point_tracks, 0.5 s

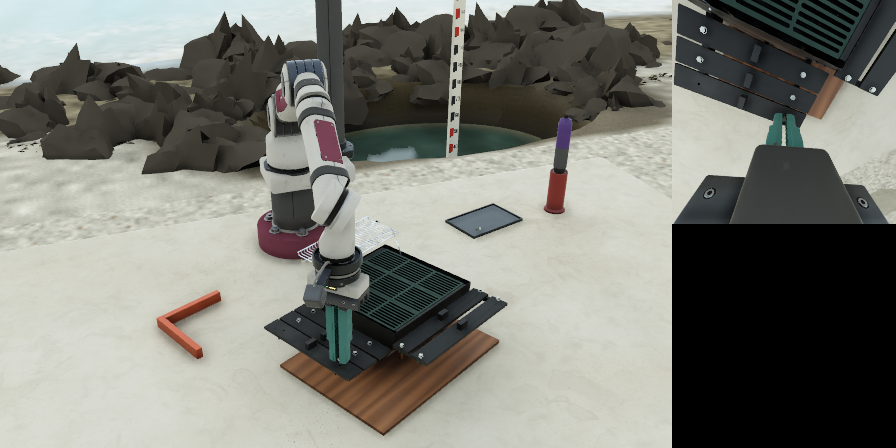R 6 192 1070, 2 88 47, 89 20 -42, 5. Camera 773, -3 -88 -47
0: (337.1, 284.1, 1.014)
1: (331.6, 349.7, 1.075)
2: (346.3, 354.1, 1.065)

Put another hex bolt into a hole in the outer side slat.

0: (336.7, 287.6, 1.016)
1: (332.4, 353.8, 1.075)
2: (344.9, 356.5, 1.069)
